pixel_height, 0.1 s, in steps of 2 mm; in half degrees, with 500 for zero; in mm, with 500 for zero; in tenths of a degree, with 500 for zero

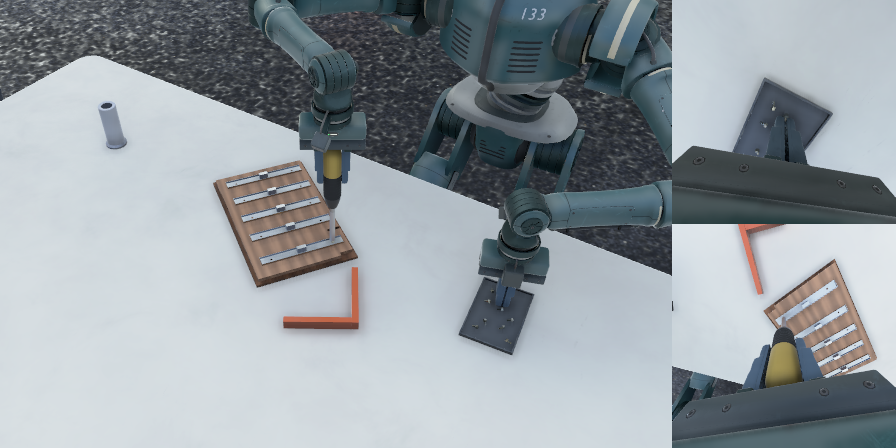R -1 748 923, 0 100 0, -100 0 -1, 33. L 309 917 782, 0 100 -1, 98 0 -21, 2. Base. Camera 1692, 0 68 73, 100 -1 0

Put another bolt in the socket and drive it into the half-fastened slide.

R331173474500500500468 L502296389500500500498 B500500500
